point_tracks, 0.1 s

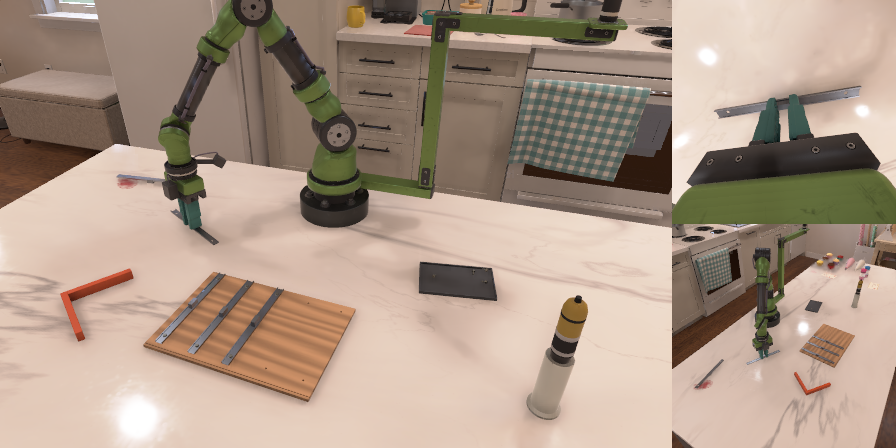R -340 -8 1153, 1 84 54, 69 39 -61, 17. Camera 632, -1 -84 -54
0: (182.0, 174.3, 1.088)
1: (187.2, 216.8, 1.164)
2: (195.1, 222.8, 1.142)

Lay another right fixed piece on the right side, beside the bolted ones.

0: (181.9, 173.5, 1.087)
1: (188.8, 217.5, 1.158)
2: (193.1, 220.7, 1.146)
